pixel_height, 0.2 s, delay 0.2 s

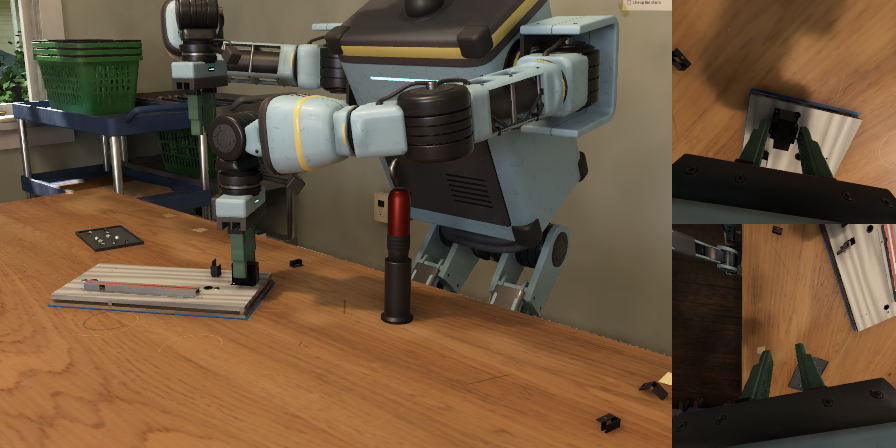R -248 174 1344, 1 100 0, -41 0 -91, 30. L -147 362 1092, 1 100 0, -17 0 -98, 37. Base. Camera 409, 0 26 97, 100 0 0

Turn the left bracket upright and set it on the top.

L243260054500500500500 B500500500
